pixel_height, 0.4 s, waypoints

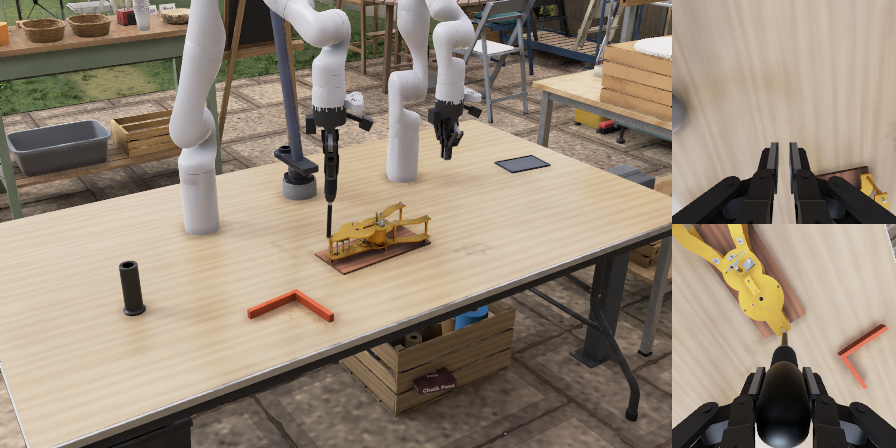R -17 621 1582, 1 100 0, 3 0 -100, 34. L 295 705 1909, 0 100 0, 37 0 -93, 10. Camera 876, 0 44 90, 100 1 0

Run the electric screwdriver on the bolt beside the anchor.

R329167249501500501490 L445149171
